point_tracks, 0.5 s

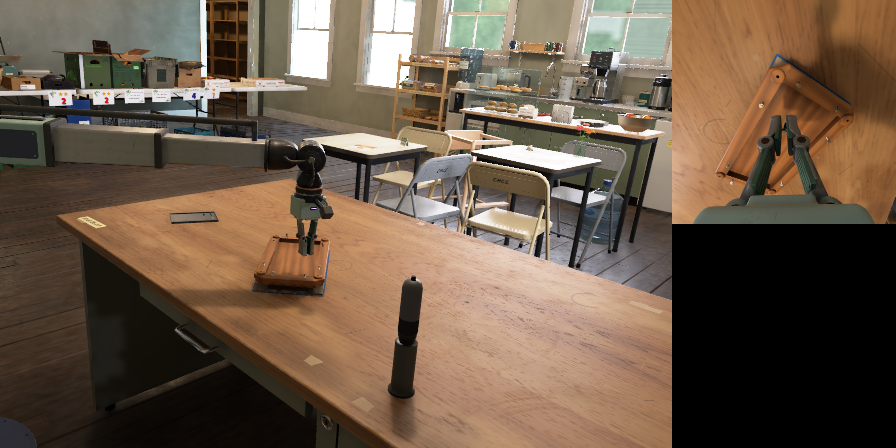R -73 60 1370, -6 95 31, -85 11 -52, 6. Base. Camera 578, 6 -95 -31
0: (307.4, 200.4, 1.333)
1: (309.7, 246.9, 1.377)
2: (300.5, 248.4, 1.363)
base: (0.000, 0.000, 0.000)

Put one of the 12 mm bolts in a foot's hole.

0: (324.4, 217.5, 1.285)
1: (322.6, 263.2, 1.337)
2: (315.4, 264.5, 1.327)
